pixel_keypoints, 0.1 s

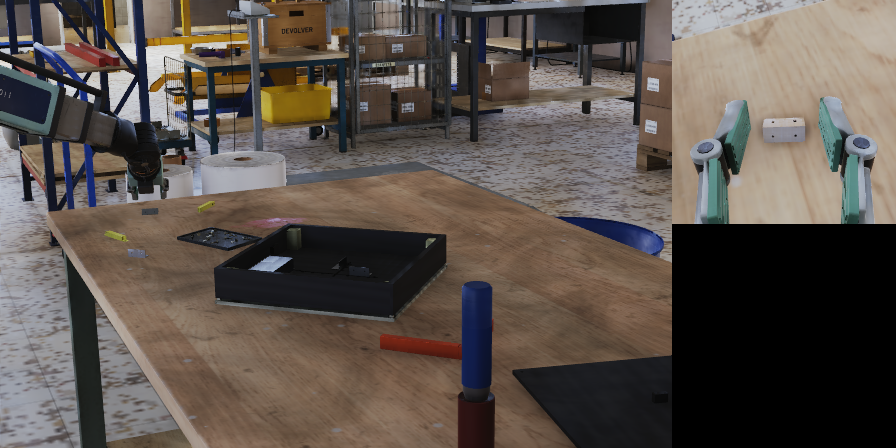R -412 -70 2471, -8 40 91, 99 -5 11, 49. Base. Camera 583, -2 -97 -25

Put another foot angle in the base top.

R309419501
